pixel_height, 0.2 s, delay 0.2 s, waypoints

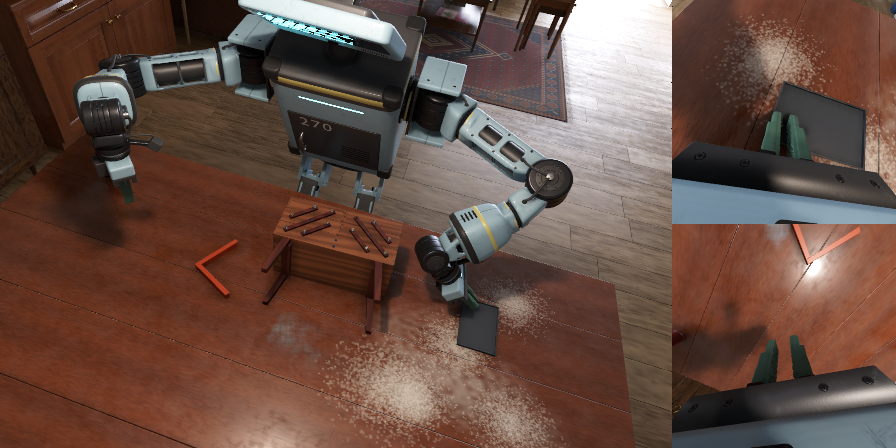R -406 783 791, 0 100 0, 51 1 -86, 18. L 454 997 697, 69 72 -12, -17 -1 -99, 10. Base. Camera 1019, 7 73 69, 100 -9 0

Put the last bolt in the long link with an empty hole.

R126193236 L471301018 B500500500
